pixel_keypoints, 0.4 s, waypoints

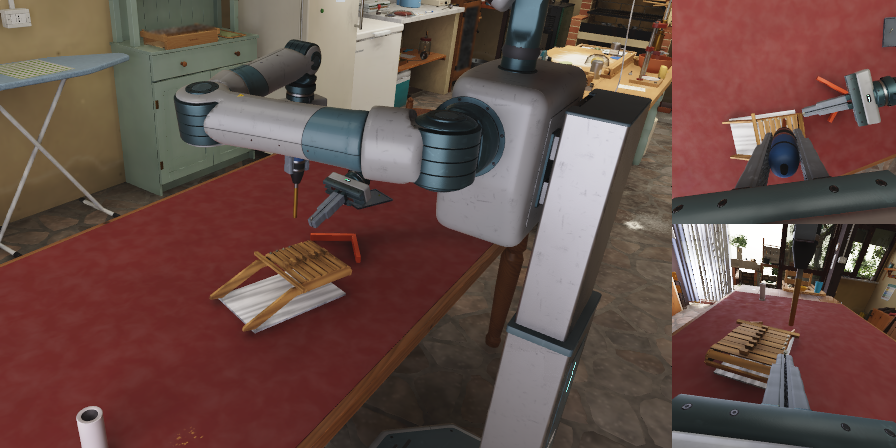R -56 -7 1549, -62 63 -48, -77 -34 55, 2. L -94 -140 1422, -7 88 47, 77 -25 59, 36. Camera 1594, 6 -89 -46

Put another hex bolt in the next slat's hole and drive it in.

R495468473466506472462502469 L462340500463411492457413507
